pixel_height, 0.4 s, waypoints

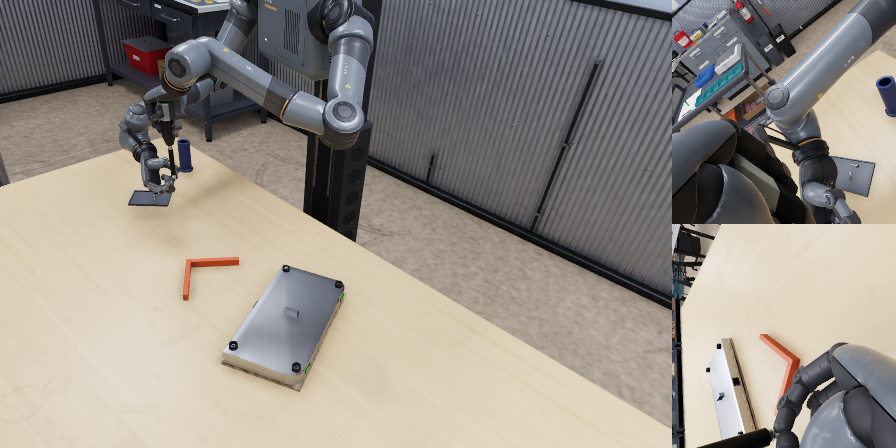R -361 690 1131, 93 -9 -35, -18 71 -68, 0, tips 17 38 107, 24 51 108, 6 44 68, -13 41 60. L -365 542 1131, 0 100 0, 83 0 -56, 24, tips 17 -28 123, 25 -68 124, 6 -70 124, -14 -43 57. Base. Camera 848, 5 57 82, 100 -9 0

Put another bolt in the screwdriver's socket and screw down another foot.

R176179158t501502498i500496498m500500500r500500501 L169128303500500500485t503466485i500515495m499520492r500500500 B500500500
